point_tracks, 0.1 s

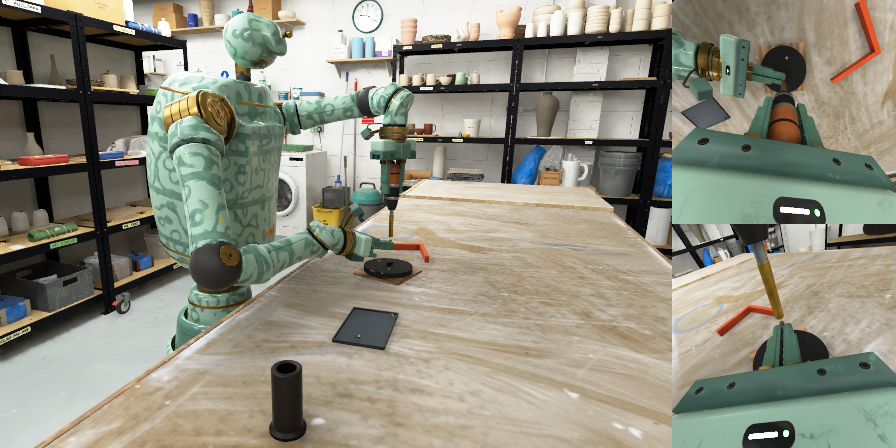R 132 54 1122, 83 10 55, 53 19 -83, 2. L 141 -89 1097, -1 97 22, 82 -12 55, 32. Base. Camera 385, 0 -97 -23
0: (348.3, 240.7, 1.056)
1: (383.6, 243.2, 1.132)
2: (389.0, 245.2, 1.113)
10: (392.9, 138.7, 1.070)
11: (398.8, 186.7, 1.111)
12: (383.3, 188.2, 1.082)
base: (0.000, 0.000, 0.000)

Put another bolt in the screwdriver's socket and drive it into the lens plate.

0: (348.2, 240.6, 1.056)
1: (383.8, 243.2, 1.131)
2: (388.6, 245.0, 1.114)
10: (392.8, 139.0, 1.069)
11: (397.3, 187.1, 1.108)
12: (384.7, 188.4, 1.085)
